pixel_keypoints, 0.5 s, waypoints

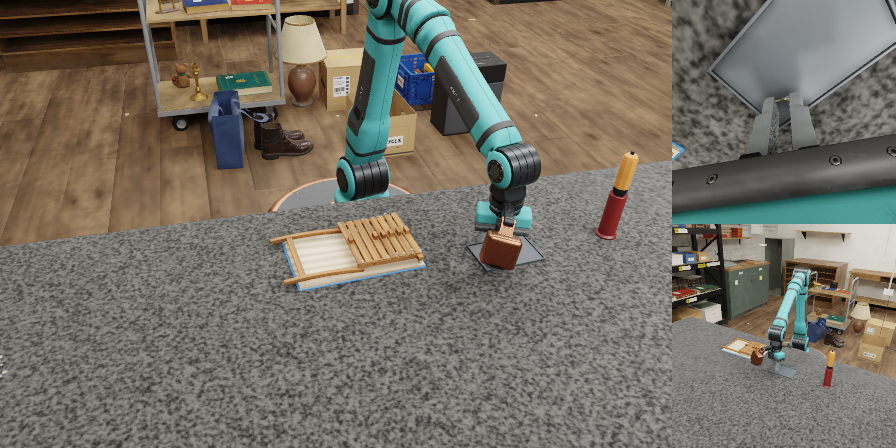R 351 67 1328, 0 81 58, 98 12 -16, 13. Base. Camera 855, 0 -81 -58

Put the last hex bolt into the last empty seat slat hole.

R665483505652549503661549506 B500500500
